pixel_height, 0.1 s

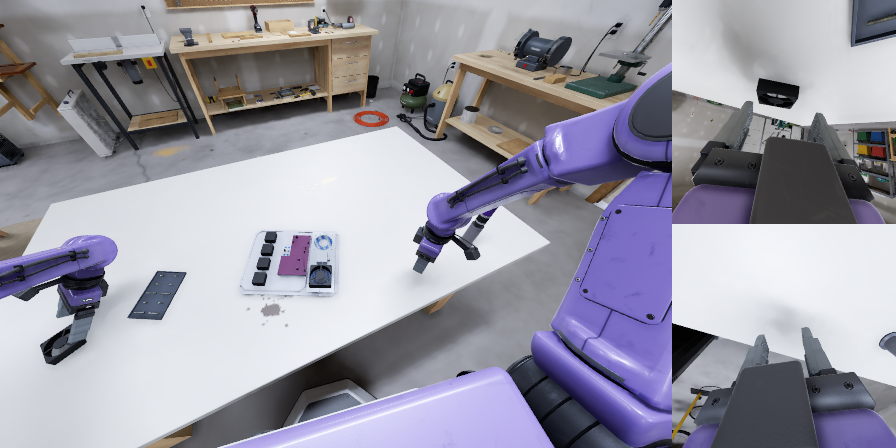R 252 563 347, 1 100 0, 57 -1 83, 49. L -662 588 180, -42 72 -55, 79 1 -61, 84. Base. Camera 652, 0 75 66, 100 0 0

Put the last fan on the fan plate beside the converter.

R422260089 L064324064498502501500 B500500500
